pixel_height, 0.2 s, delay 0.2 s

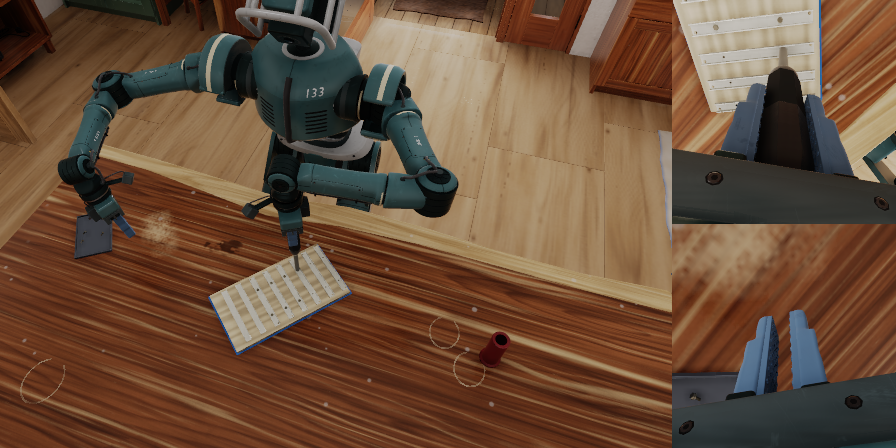R -551 1005 746, 30 94 -16, 57 -31 -76, 11. L -110 906 659, -1 100 0, -20 0 98, 28. Base. Camera 1072, -1 80 61, 100 1 0

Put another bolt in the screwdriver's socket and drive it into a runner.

R101227047510460535497 L291235162500500499472 B500500500
